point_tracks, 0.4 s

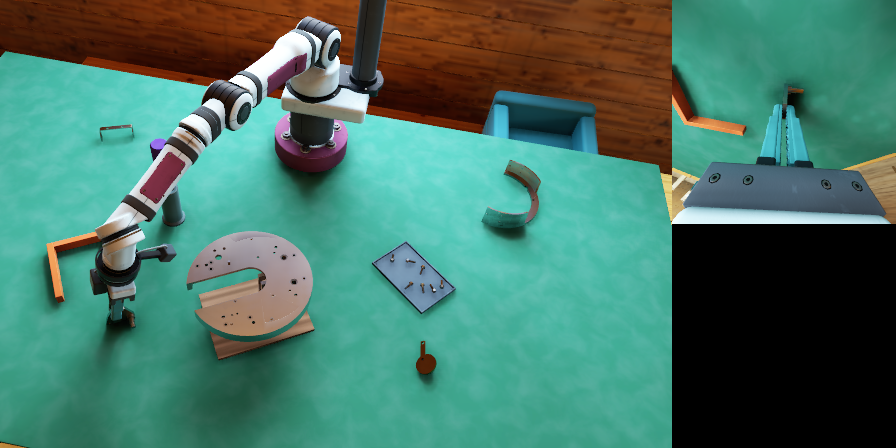R -396 155 1127, -30 58 76, 40 80 -45, 5. Camera 1042, 7 -63 -77
0: (116.5, 275.0, 1.036)
1: (112.6, 303.4, 1.133)
2: (116.0, 315.6, 1.121)

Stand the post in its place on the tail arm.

0: (113.3, 264.7, 1.015)
1: (109.9, 295.8, 1.111)
2: (112.6, 305.6, 1.102)
